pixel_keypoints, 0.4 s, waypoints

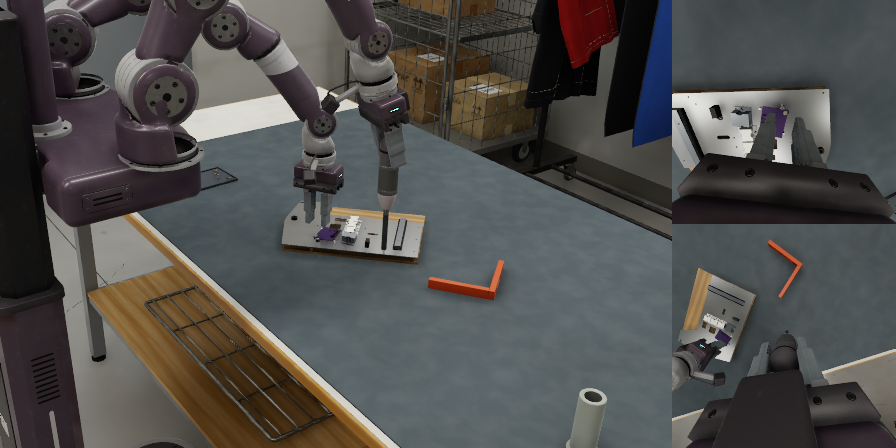R 99 -122 1451, 21 82 54, 43 42 -80, 36. L -39 -14 1747, -3 89 45, -93 -19 32, 25. Base. Camera 845, 2 -89 -45

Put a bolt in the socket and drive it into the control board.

R542305500548389497561403502 L482413501468489498493492503 B500500500
